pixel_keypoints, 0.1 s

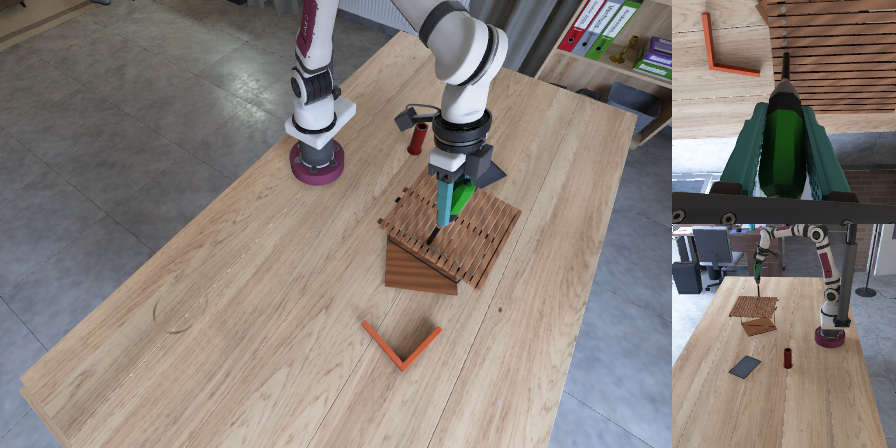R 192 -23 494, 20 65 73, 71 -61 35, 31. Camera 725, 0 -50 -87

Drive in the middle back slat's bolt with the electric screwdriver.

R620390497610484508616473487
